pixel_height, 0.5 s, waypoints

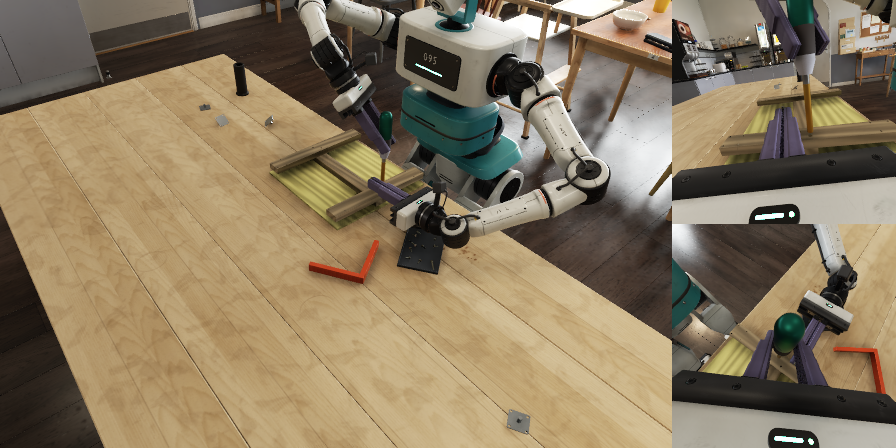R 122 655 1063, 56 79 -25, -41 0 -91, 32. L 93 753 1032, -66 3 75, 75 0 66, 2. Base. Camera 839, 0 65 76, 100 1 0

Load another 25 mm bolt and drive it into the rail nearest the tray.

R382128235501523501468 L373183087500500500498 B500500500
